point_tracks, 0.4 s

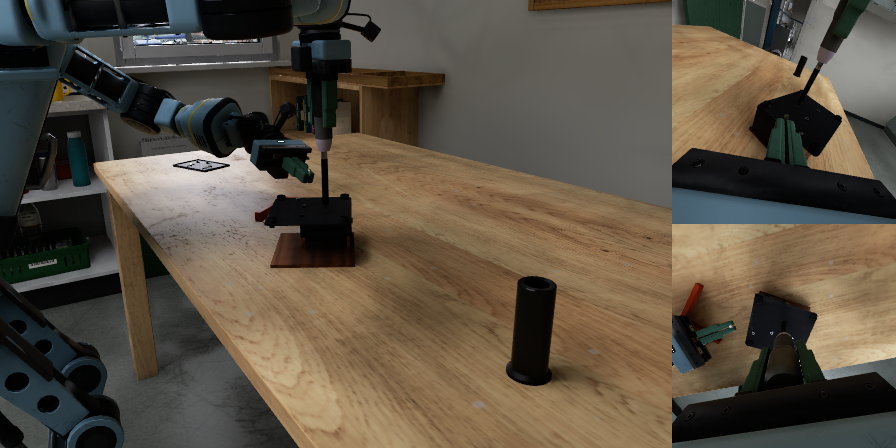R -22 -171 921, 2 95 31, 49 26 -83, 35. L -58 -91 1074, 55 49 -68, -81 9 -59, 2. Base. Camera 356, -2 -95 -31
0: (319.5, 39.8, 0.884)
1: (313.9, 115.8, 0.944)
2: (329.9, 119.4, 0.899)
10: (274.5, 149.1, 1.155)
11: (299.7, 175.0, 1.067)
12: (309.3, 174.6, 1.080)
base: (0.000, 0.000, 0.000)

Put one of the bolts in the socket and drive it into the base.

0: (319.3, 39.3, 0.884)
1: (318.7, 116.4, 0.929)
2: (324.5, 117.7, 0.913)
10: (286.8, 165.1, 1.117)
11: (314.9, 189.2, 1.025)
12: (324.1, 187.5, 1.036)
